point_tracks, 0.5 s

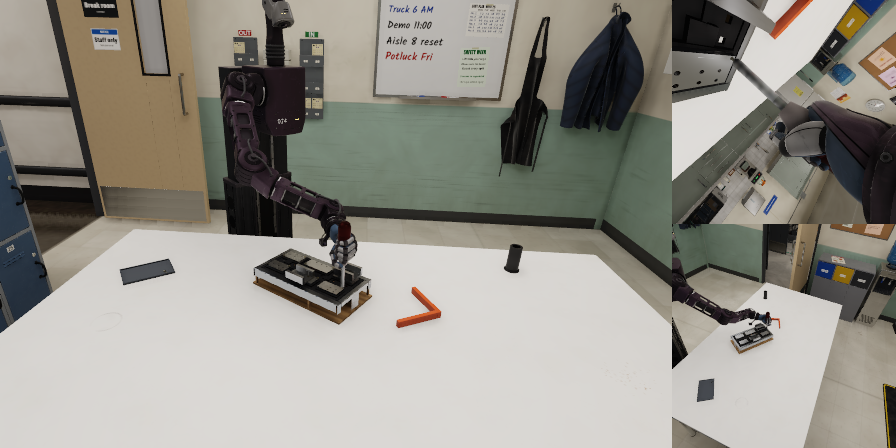R -4 95 1015, -42 48 -77, 90 34 -28, 0, tips 30 53 87, 16 29 60, 5 27 60, -8 24 57, -18 24 54. Base. Camera 671, 2 -91 -41
0: (352.1, 236.7, 1.107)
1: (329.8, 259.5, 1.017)
2: (336.9, 262.5, 1.012)
3: (0.030, 0.053, 0.087)
4: (0.016, 0.029, 0.060)
5: (0.005, 0.027, 0.060)
6: (-0.008, 0.024, 0.057)
7: (-0.018, 0.024, 0.054)
base: (0.000, 0.000, 0.000)

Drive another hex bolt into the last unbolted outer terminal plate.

0: (351.9, 238.0, 1.108)
1: (329.7, 260.8, 1.019)
2: (336.8, 263.8, 1.013)
3: (0.029, 0.055, 0.085)
4: (0.017, 0.038, 0.045)
5: (0.004, 0.037, 0.050)
6: (-0.009, 0.035, 0.046)
7: (-0.018, 0.034, 0.037)
